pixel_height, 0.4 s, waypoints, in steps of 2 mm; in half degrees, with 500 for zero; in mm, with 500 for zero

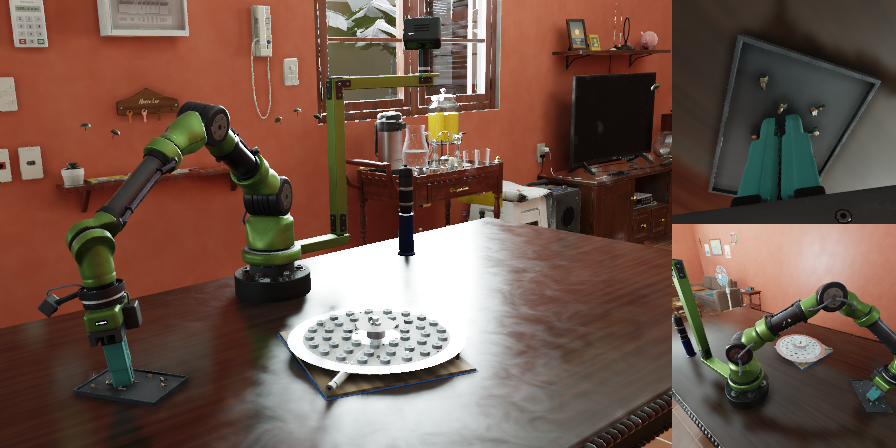R -350 451 1004, 12 99 1, -14 0 99, 6. Camera 1228, -1 21 98, 100 3 0

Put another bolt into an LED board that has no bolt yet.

R122367395500499500494
